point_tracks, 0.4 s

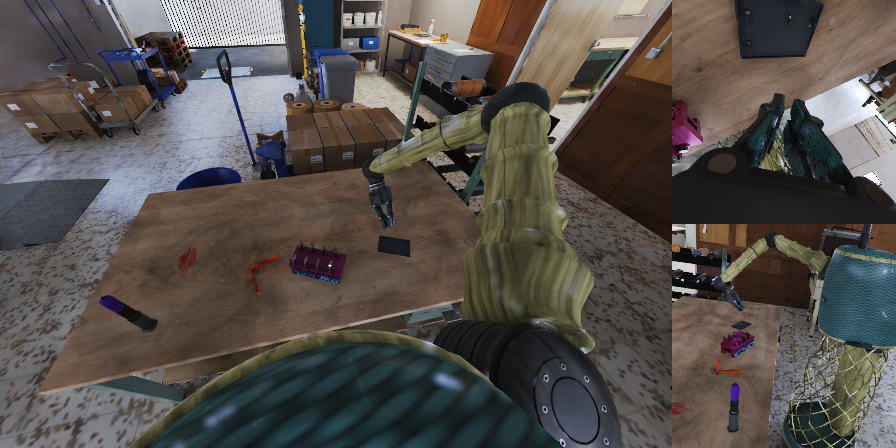R 218 -3 938, 30 94 14, 83 -18 -53, 12. Base. Head -27 47. Camera 1614, 0 -68 -73
0: (379.3, 194.6, 0.921)
1: (383.5, 222.9, 0.947)
2: (390.6, 221.5, 0.930)
base: (0.000, 0.000, 0.000)
head: (-0.471, 0.819)

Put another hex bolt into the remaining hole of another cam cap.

0: (394.0, 203.4, 1.002)
1: (391.4, 230.3, 1.007)
2: (398.7, 230.1, 1.000)
